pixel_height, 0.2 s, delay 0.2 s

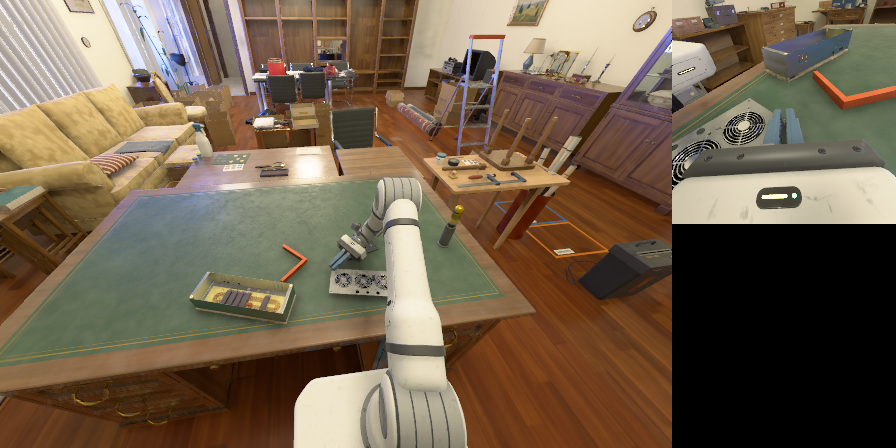R -9 670 522, -72 30 -63, -65 0 76, 6. Base. Camera 709, 0 66 75, 100 0 0

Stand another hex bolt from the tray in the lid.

R333265036500500500498 B500500500
